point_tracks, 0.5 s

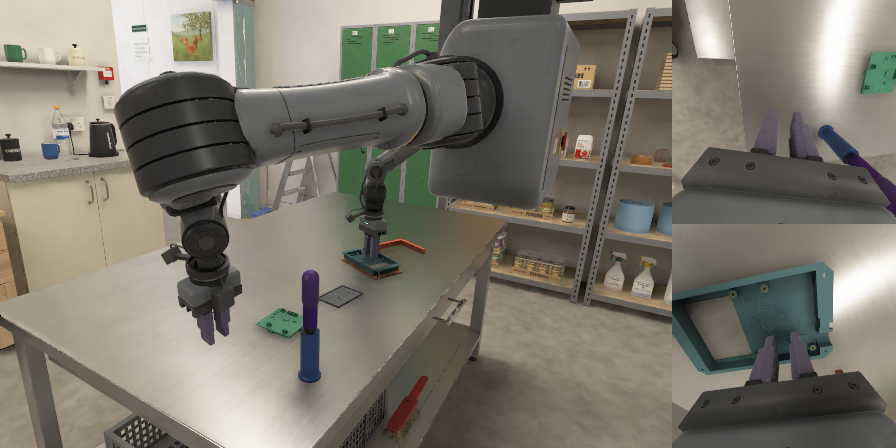R 122 97 1491, -3 96 29, -54 -26 80, 20. L -218 194 778, -5 88 48, 66 -33 68, 20. Base. Camera 561, 3 -96 -29
0: (372.3, 217.8, 1.456)
1: (373.9, 253.1, 1.475)
2: (366.8, 249.4, 1.507)
10: (208.2, 276.0, 0.721)
11: (223.3, 325.1, 0.792)
12: (204.4, 336.2, 0.764)
base: (0.000, 0.000, 0.000)

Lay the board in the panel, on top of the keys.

0: (373.2, 207.2, 1.446)
1: (374.8, 242.8, 1.465)
2: (367.6, 239.4, 1.497)
10: (208.3, 275.9, 0.721)
11: (223.4, 325.0, 0.792)
12: (204.5, 336.1, 0.765)
